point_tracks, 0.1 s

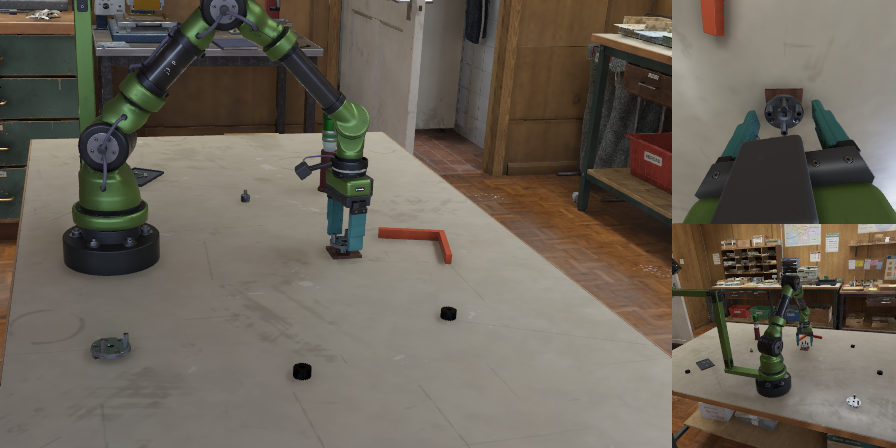R 16 24 1695, -5 94 34, 43 33 -84, 76. Camera 633, 5 -94 -34
0: (347.4, 174.6, 1.654)
1: (332.8, 227.0, 1.735)
2: (355.2, 244.3, 1.654)

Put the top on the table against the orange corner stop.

0: (347.5, 174.8, 1.653)
1: (337.3, 230.7, 1.718)
2: (350.4, 240.8, 1.671)
